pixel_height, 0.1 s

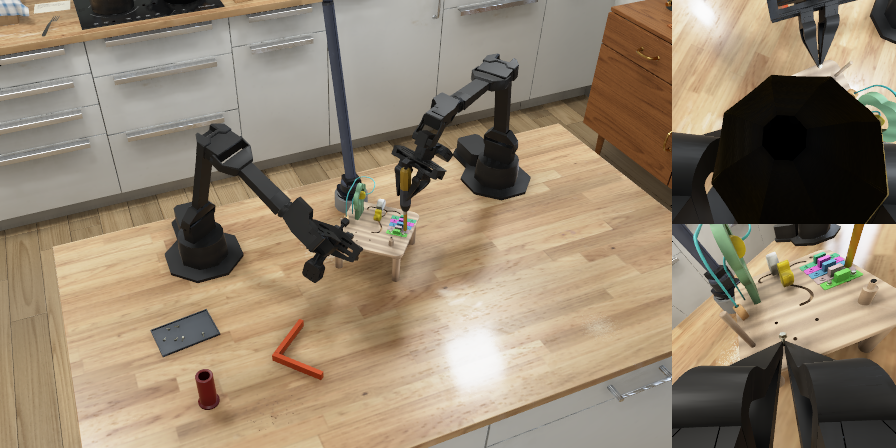R 15 1192 1421, 38 59 71, 80 17 -57, 2. L 160 1078 1461, -34 90 -27, -66 -2 75, 28. Camera 1310, -1 63 78, 100 1 0

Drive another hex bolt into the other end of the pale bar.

R361231126506486486498 L404193232500500500495
